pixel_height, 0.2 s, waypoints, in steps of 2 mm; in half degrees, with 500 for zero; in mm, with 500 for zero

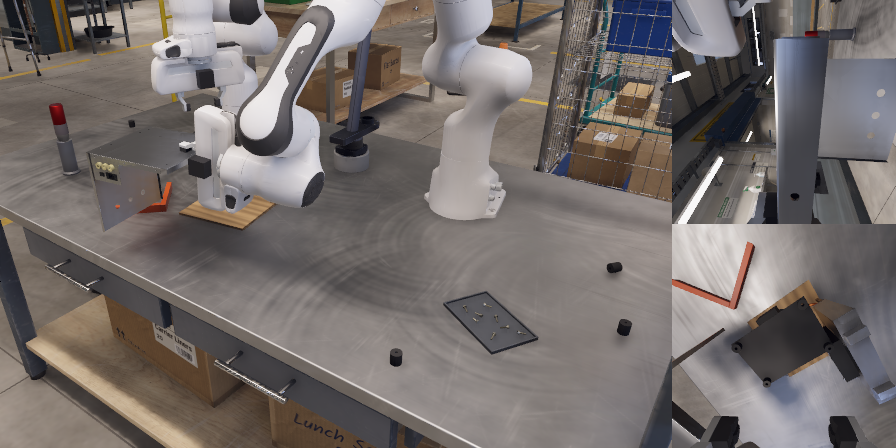R -300 385 1268, 0 100 0, 86 0 50, 60. L -291 417 1056, -89 -8 44, -8 100 3, 3. Camera 1408, 0 48 88, 100 0 0

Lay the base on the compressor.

R201102512500499500500 L203143493500500500497
